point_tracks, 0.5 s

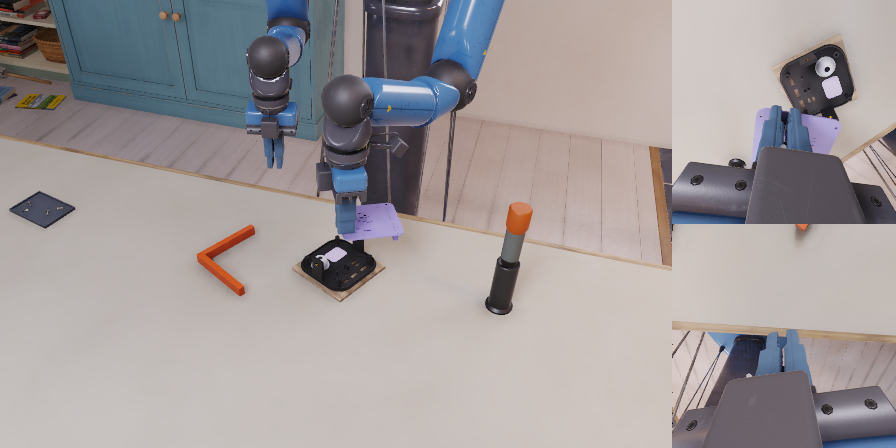R -124 -130 1278, 0 78 63, -100 -4 4, 8. L 15 -1 1047, -1 80 60, -17 -59 79, 7. Base. Camera 807, 0 -78 -62
0: (270.6, 106.6, 1.202)
1: (281.0, 159.4, 1.277)
2: (267.6, 159.0, 1.278)
10: (345.3, 160.6, 0.976)
11: (342.7, 217.7, 1.058)
12: (345.6, 227.3, 1.037)
base: (0.000, 0.000, 0.000)

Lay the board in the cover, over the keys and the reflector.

0: (270.6, 106.6, 1.202)
1: (281.3, 159.4, 1.277)
2: (267.2, 159.0, 1.278)
10: (315.5, 161.9, 1.052)
11: (320.6, 215.4, 1.134)
12: (312.0, 222.0, 1.118)
